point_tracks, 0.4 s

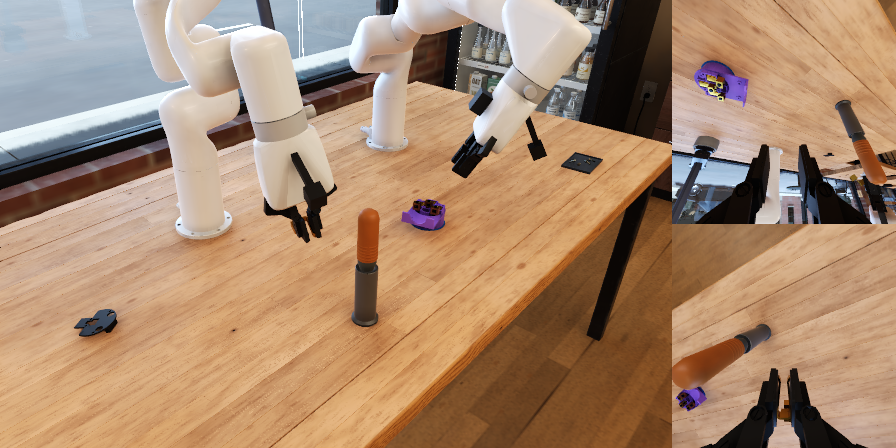R -44 -1 842, 21 86 47, -91 35 -24, 12. L 237 -118 1001, -49 71 51, -15 50 -85, 30. Camera 645, 0 -86 -51
0: (286.6, 150.1, 0.785)
1: (315.8, 218.4, 0.845)
2: (296.8, 225.7, 0.838)
10: (508.0, 104.4, 0.940)
11: (465.9, 163.9, 0.979)
12: (464.4, 152.7, 1.022)

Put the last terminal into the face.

0: (313.9, 105.7, 0.805)
1: (343.1, 176.6, 0.857)
2: (331.0, 179.1, 0.862)
10: (508.0, 104.3, 0.940)
11: (465.9, 163.9, 0.979)
12: (464.4, 152.7, 1.022)
